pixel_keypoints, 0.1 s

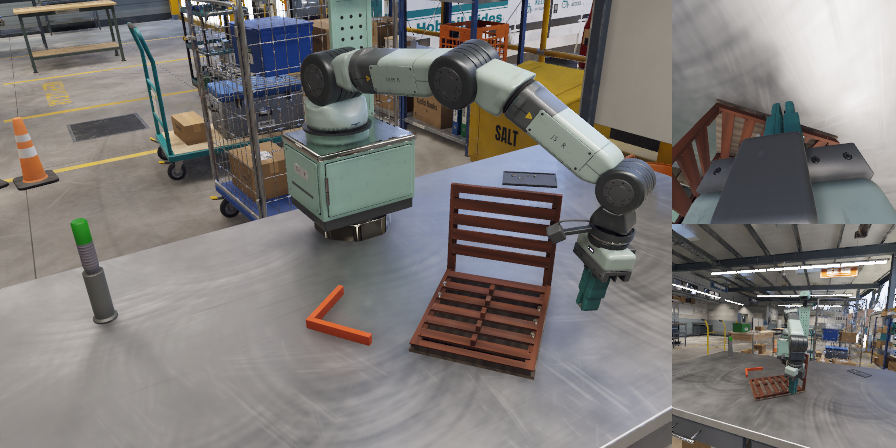R 441 134 1005, -4 87 49, 14 49 -86, 6. Camera 656, -6 -89 -44

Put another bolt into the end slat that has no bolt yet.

R757544473731627470736639474
